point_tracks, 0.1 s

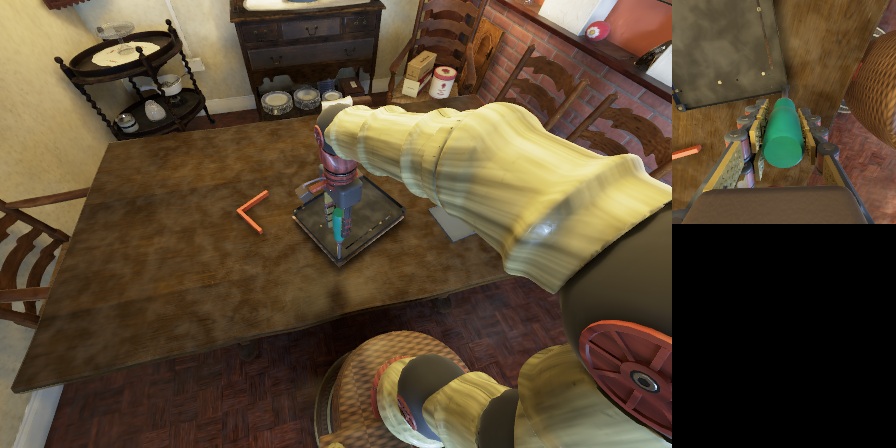R 10 2 674, 1 57 82, 52 70 -49, 33. Base. Camera 1536, 0 -57 -82
0: (339.0, 192.1, 0.575)
1: (333.3, 216.5, 0.687)
2: (344.6, 231.5, 0.661)
base: (0.000, 0.000, 0.000)

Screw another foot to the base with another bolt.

0: (339.0, 190.4, 0.571)
1: (336.7, 219.8, 0.674)
2: (341.0, 225.4, 0.665)
